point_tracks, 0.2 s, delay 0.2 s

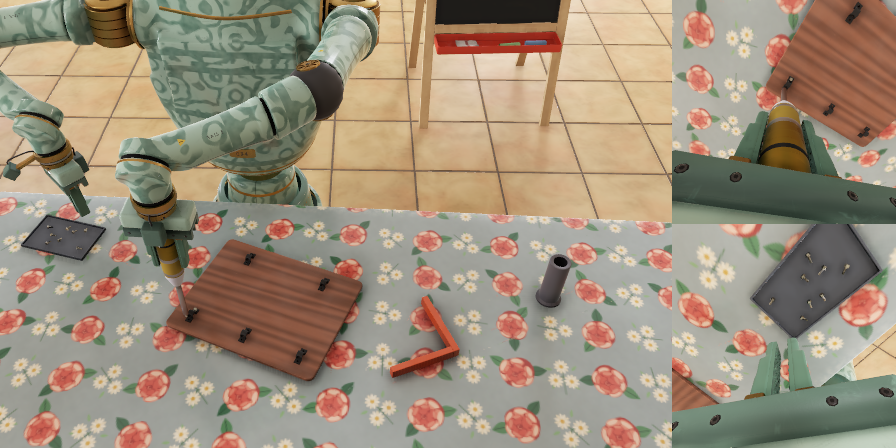R -526 -34 1348, 13 75 65, -65 -43 63, 10. L -282 59 1113, 0 71 71, 100 5 -6, 37. Base. Camera 1012, -1 -71 -71
0: (56.7, 159.5, 1.270)
1: (83.4, 209.8, 1.338)
2: (77.5, 203.7, 1.357)
10: (155.8, 206.6, 1.028)
11: (186.1, 258.4, 1.112)
12: (153.4, 256.5, 1.115)
base: (0.000, 0.000, 0.000)

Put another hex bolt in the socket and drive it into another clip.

0: (31.8, 166.8, 1.303)
1: (51.1, 215.0, 1.377)
2: (51.9, 205.5, 1.398)
10: (155.5, 205.8, 1.027)
11: (183.6, 257.4, 1.111)
12: (156.7, 256.0, 1.114)
